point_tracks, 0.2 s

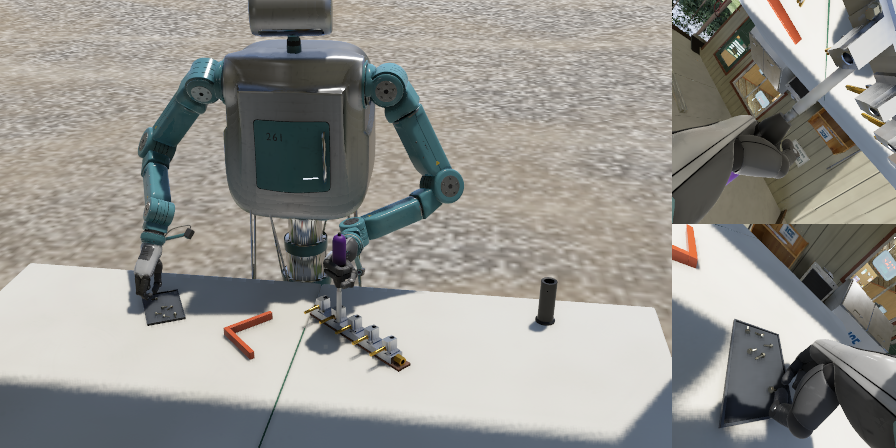R -482 190 2091, 2 90 43, -33 42 -85, 2, tips 18 35 106, 18 60 108, 6 43 74. L 41 128 1828, 46 40 -80, 89 -11 45, 0, tips 35 -64 103, 20 -37 68, 6 -37 67. Base. Camera 1841, -2 -90 -43
0: (145.3, 254.9, 2.039)
1: (153.1, 293.3, 2.100)
2: (148.8, 297.4, 2.082)
3: (0.018, 0.035, 0.106)
4: (0.018, 0.060, 0.108)
5: (0.006, 0.043, 0.074)
10: (329.3, 256.2, 1.924)
11: (356.6, 278.2, 1.833)
12: (349.0, 279.5, 1.824)
13: (0.035, -0.064, 0.103)
14: (0.020, -0.037, 0.068)
15: (0.006, -0.037, 0.067)
base: (0.000, 0.000, 0.000)

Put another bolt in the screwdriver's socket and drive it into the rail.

0: (146.1, 257.8, 2.043)
1: (153.7, 296.1, 2.105)
2: (149.5, 300.1, 2.087)
3: (0.017, 0.035, 0.106)
10: (329.2, 253.4, 1.920)
11: (356.6, 275.1, 1.829)
12: (349.0, 276.4, 1.820)
13: (0.034, -0.066, 0.102)
14: (0.022, -0.045, 0.058)
15: (0.006, -0.047, 0.057)
